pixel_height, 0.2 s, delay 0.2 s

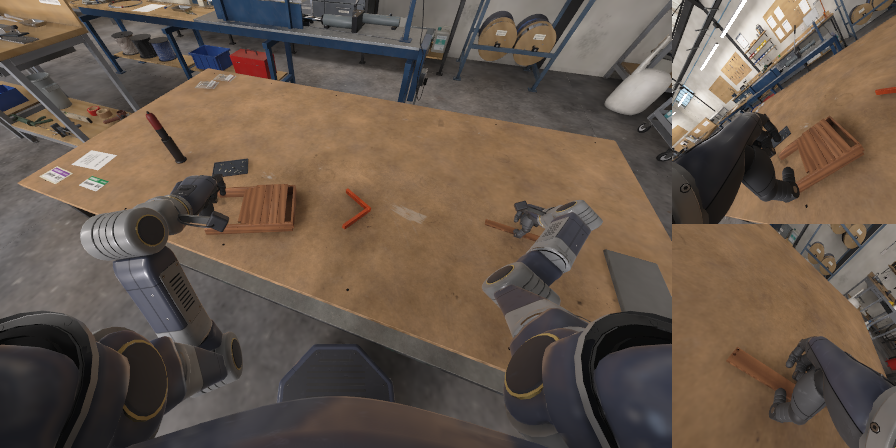R 624 650 439, -1 100 0, 42 0 91, 21, tips 17 22 106, 17 72 107, 6 44 74, -10 40 66, -21 39 60. L -270 414 343, 0 94 35, 0 35 -94, 27, tips 16 -18 106, 16 -76 107, 6 -44 74, -10 -40 66, -21 -39 60. Base. Head 0 55. Camera 669, 0 82 57, 100 0 0

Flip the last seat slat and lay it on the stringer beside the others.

R511231000500500500501t500500500i500500500m500500499r500500500l500500500 L222205255500500500501t500500501i499500500m500500500r500500500l500500500 B500500500
